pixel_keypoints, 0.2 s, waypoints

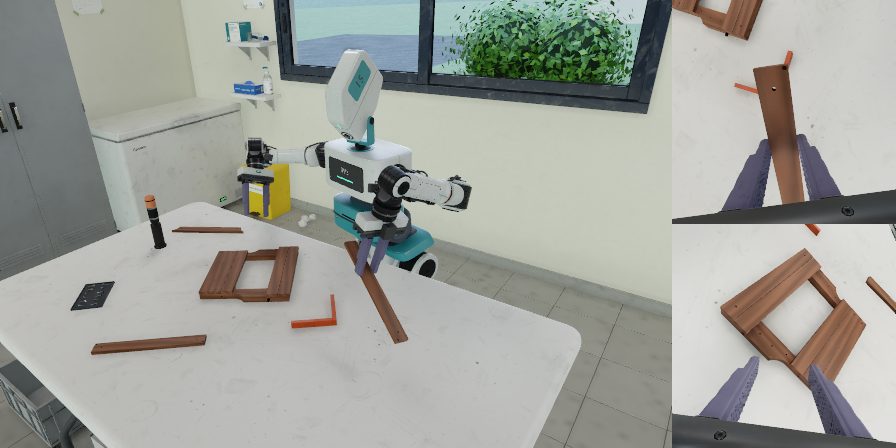R -294 -41 1773, 5 99 -15, -82 -5 -58, 66. L 80 116 1250, -22 83 51, 86 -8 50, 35. Base. Camera 875, -4 -90 -44

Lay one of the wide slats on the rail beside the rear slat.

R426441486439489480419485474 L535497522523546523511545531 B500500500
